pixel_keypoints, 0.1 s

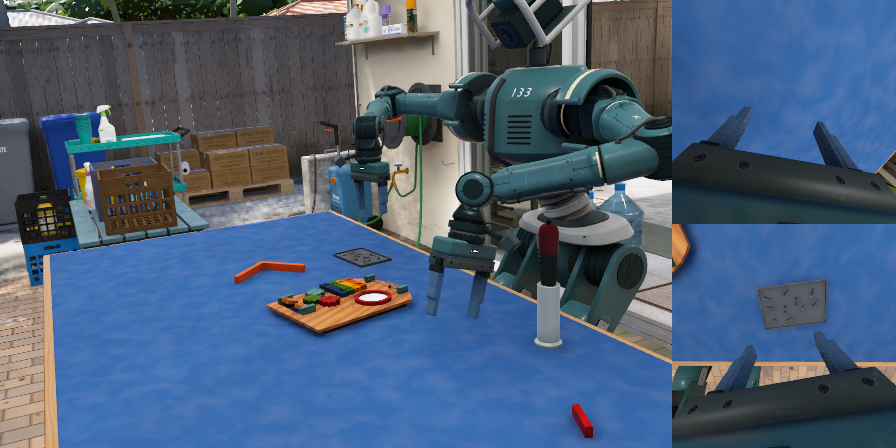R 95 -45 1794, 7 97 23, -59 -14 79, 81. L 202 147 1167, -18 98 5, -83 -12 -55, 87. Base. Camera 520, -7 -97 -23

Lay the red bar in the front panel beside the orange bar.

R532406500 L646531457616640453654635468
